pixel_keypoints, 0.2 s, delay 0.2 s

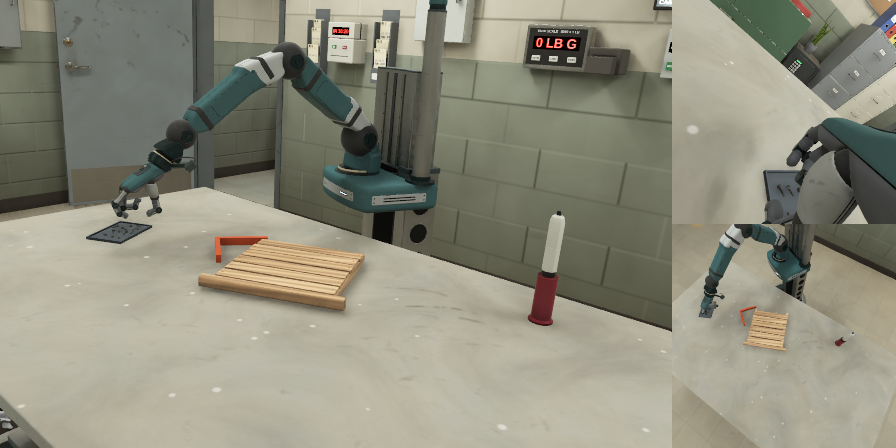R -490 -13 1456, -10 96 27, -80 8 -59, 28, tips 16 17 106, 17 76 108, 7 44 74. Base. Camera 501, 6 -95 -29

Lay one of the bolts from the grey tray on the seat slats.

R272420517282488516265491521t500500500m500500500 B500500500
